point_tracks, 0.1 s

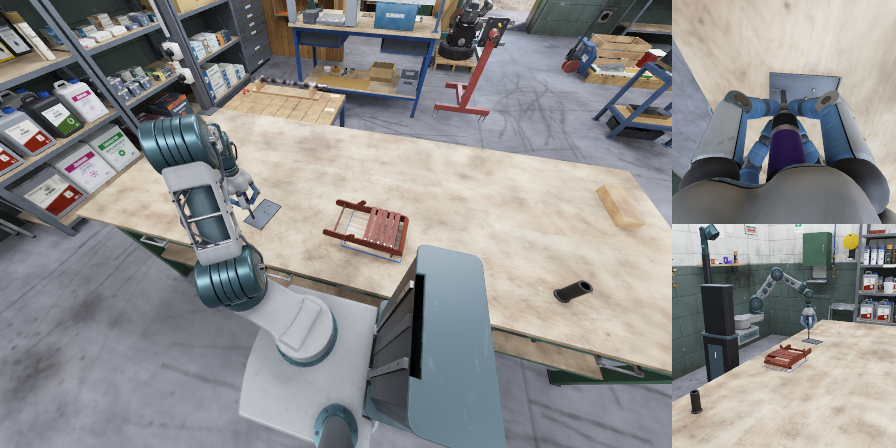R -352 -84 876, 0 57 82, 93 -30 21, 20, tips 0 -20 155, 20 0 155, 0 19 155, -20 0 154. Base. Head -75 54. Camera 774, 0 -59 -81
0: (233.7, 179.2, 0.777)
1: (239.8, 203.0, 0.872)
2: (250.2, 200.2, 0.880)
3: (0.000, -0.020, 0.155)
4: (0.020, 0.000, 0.155)
5: (0.000, 0.019, 0.155)
6: (-0.020, 0.000, 0.154)
base: (0.000, 0.000, 0.000)
head: (-1.310, 0.942)

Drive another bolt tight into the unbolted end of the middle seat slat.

0: (233.3, 179.1, 0.777)
1: (241.4, 202.4, 0.873)
2: (247.9, 200.6, 0.878)
3: (0.000, 0.006, 0.139)
4: (-0.017, -0.011, 0.128)
5: (0.000, -0.009, 0.137)
6: (0.016, -0.010, 0.127)
